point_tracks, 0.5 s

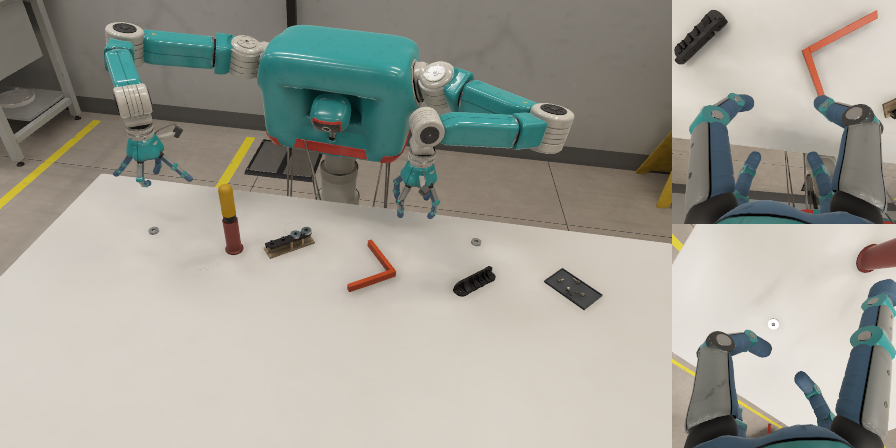R -462 -113 1222, -4 77 64, -10 64 -76, 38, tips 0 -26 111, 96 0 108, 0 26 111, -92 0 112. L 191 -47 1189, -2 76 65, -72 44 -54, 86, tips 0 50 123, 50 0 123, 0 -49 123, -50 0 123. Base. Camera 1649, 2 -77 -64
0: (141.3, 136.4, 1.145)
1: (156.1, 171.9, 1.244)
2: (147.3, 184.9, 1.200)
3: (0.000, -0.026, 0.111)
4: (0.096, 0.000, 0.108)
5: (0.000, 0.026, 0.111)
6: (-0.092, 0.000, 0.112)
10: (419.6, 162.5, 1.111)
11: (399.1, 212.9, 1.161)
12: (426.2, 194.9, 1.218)
13: (0.000, 0.050, 0.123)
14: (0.050, 0.000, 0.123)
15: (0.000, -0.049, 0.123)
16: (-0.050, 0.000, 0.123)
base: (0.000, 0.000, 0.000)

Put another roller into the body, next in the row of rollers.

0: (138.9, 172.7, 1.216)
1: (153.7, 203.5, 1.316)
2: (145.2, 216.9, 1.271)
4: (0.096, 0.000, 0.109)
6: (-0.096, 0.000, 0.108)
10: (419.5, 162.5, 1.111)
11: (399.0, 212.9, 1.160)
12: (426.2, 194.9, 1.218)
15: (0.000, -0.050, 0.123)
16: (-0.051, 0.000, 0.123)
